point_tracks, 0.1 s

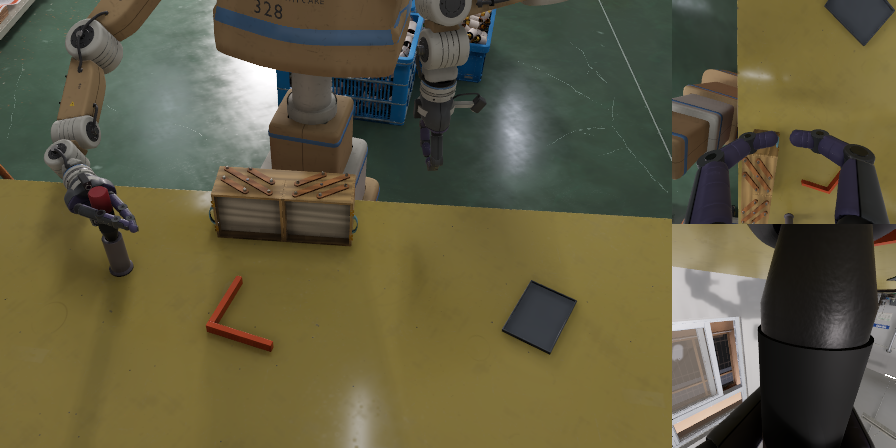R -399 11 1193, 58 58 -57, 81 -41 42, 0, tips 0 24 142, 0 31 157. L 171 -118 1237, -1 71 70, 10 70 -71, 12, tips 0 14 130, 0 -14 131. Base. Camera 1781, 1 -71 -70
0: (87.8, 192.2, 1.261)
1: (107.3, 231.3, 1.188)
2: (117.9, 226.8, 1.197)
3: (0.000, 0.024, 0.142)
4: (0.000, 0.031, 0.157)
10: (434.2, 105.8, 1.152)
11: (428.6, 165.2, 1.225)
12: (425.3, 154.4, 1.248)
13: (0.000, 0.014, 0.130)
14: (0.000, -0.014, 0.131)
base: (0.000, 0.000, 0.000)

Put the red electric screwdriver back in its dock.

0: (88.1, 194.1, 1.264)
1: (107.6, 233.6, 1.191)
2: (118.1, 229.1, 1.200)
3: (0.015, 0.057, 0.108)
4: (-0.018, -0.028, 0.136)
10: (434.2, 105.8, 1.153)
11: (428.6, 165.1, 1.225)
12: (425.2, 154.3, 1.248)
